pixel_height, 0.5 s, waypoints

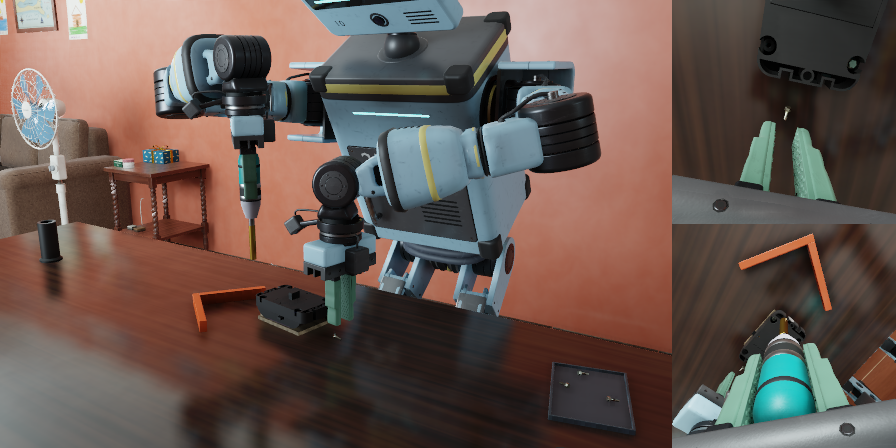R -143 192 992, 2 100 0, -19 0 98, 35. L 5 369 886, 0 100 0, 71 0 71, 17. Base. Camera 414, 0 25 97, 100 1 0

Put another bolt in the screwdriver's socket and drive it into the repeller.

R249187223500500500465 L341318037500502500492
